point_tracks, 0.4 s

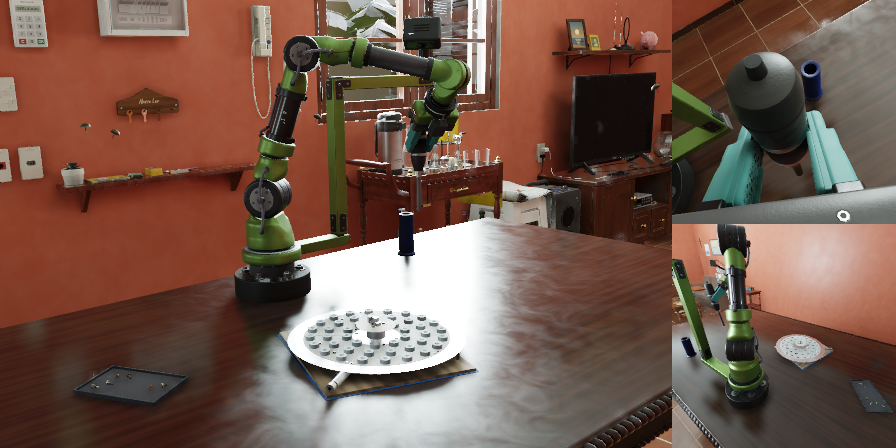R 191 -183 1576, -22 56 80, 95 -4 29, 37. Camera 1228, -3 -98 -21
0: (435.9, 107.3, 1.480)
1: (406.8, 143.7, 1.568)
2: (429.5, 143.5, 1.584)

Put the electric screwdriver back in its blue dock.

0: (438.6, 109.0, 1.575)
1: (410.6, 139.5, 1.665)
2: (417.3, 139.2, 1.674)
